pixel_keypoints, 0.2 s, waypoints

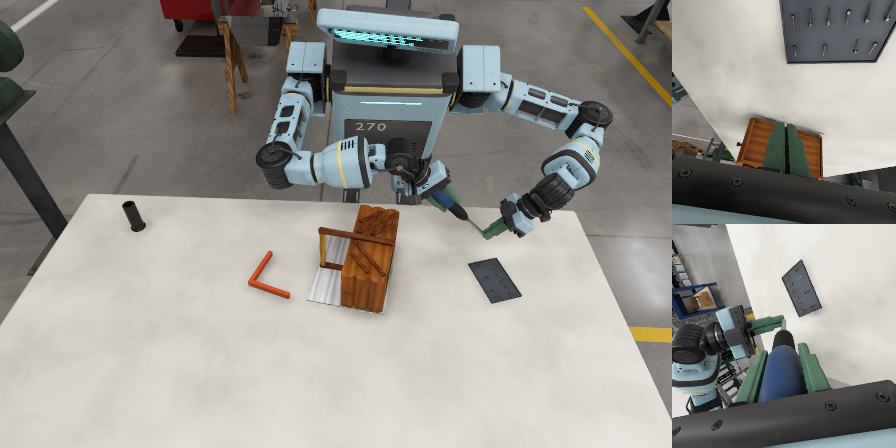R 299 -56 1172, 71 52 48, -70 48 53, 34. L 426 28 1245, -61 54 59, -5 71 -70, 2. Base. Camera 1823, 0 -70 -71

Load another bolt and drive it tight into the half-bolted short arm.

R584429499614464508608470492 L686478500650520496649506504 B500500500
